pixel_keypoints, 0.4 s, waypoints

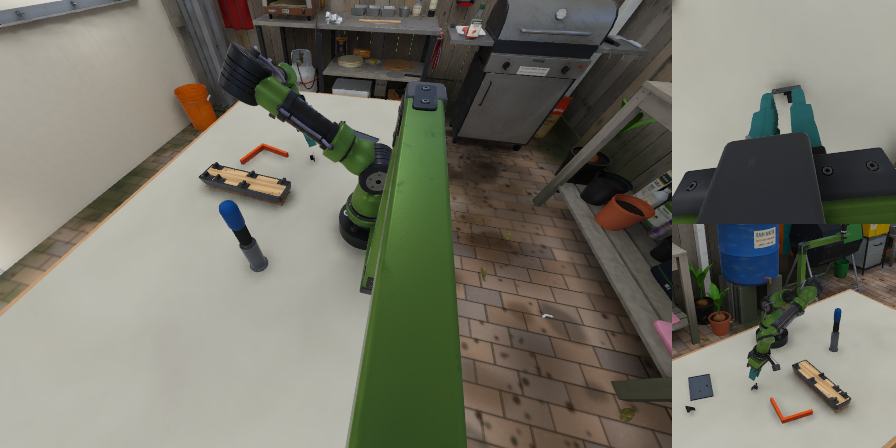R -90 -309 831, 28 56 77, 12 78 -61, 17. Camera 540, 0 -62 -78

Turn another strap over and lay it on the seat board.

R442359555468386523468392532
